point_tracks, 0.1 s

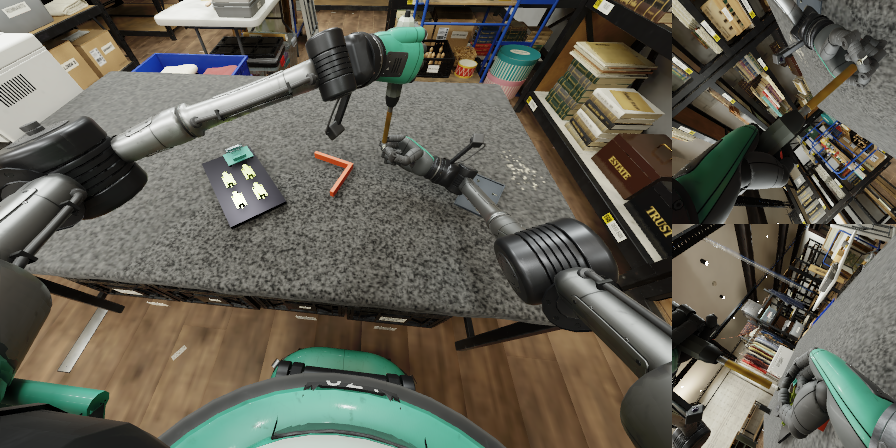R 107 -177 553, -91 14 -39, -34 -80 50, 0, tips 18 40 107, 19 52 108, 7 45 63, -10 43 56, -22 42 51. L 111 -327 441, 8 -78 61, -98 -18 -9, 0, tips 34 -64 103, 20 -39 67, 5 -38 67, -9 -33 64, -21 -31 62. Base. Camera 509, -1 -55 -83
0: (418.7, 147.7, 0.600)
1: (381.9, 151.3, 0.548)
2: (378.3, 145.9, 0.558)
3: (0.018, 0.040, 0.107)
4: (0.019, 0.052, 0.108)
5: (0.007, 0.045, 0.063)
6: (-0.010, 0.043, 0.056)
7: (-0.022, 0.042, 0.051)
10: (398.7, 75.7, 0.367)
11: (388.3, 49.6, 0.440)
12: (398.4, 52.1, 0.442)
13: (0.034, -0.064, 0.103)
14: (0.020, -0.039, 0.067)
15: (0.005, -0.038, 0.067)
16: (-0.009, -0.033, 0.064)
17: (-0.021, -0.031, 0.062)
base: (0.000, 0.000, 0.000)

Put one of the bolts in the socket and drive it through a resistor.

0: (418.8, 147.7, 0.600)
1: (381.9, 151.3, 0.548)
2: (378.3, 145.9, 0.558)
3: (0.018, 0.046, 0.104)
4: (0.020, 0.047, 0.105)
7: (-0.022, 0.042, 0.050)
10: (398.9, 75.1, 0.366)
11: (388.4, 49.4, 0.440)
12: (398.5, 51.9, 0.441)
13: (0.034, -0.065, 0.102)
14: (0.021, -0.047, 0.057)
15: (0.005, -0.044, 0.058)
16: (-0.010, -0.040, 0.052)
17: (-0.022, -0.039, 0.047)
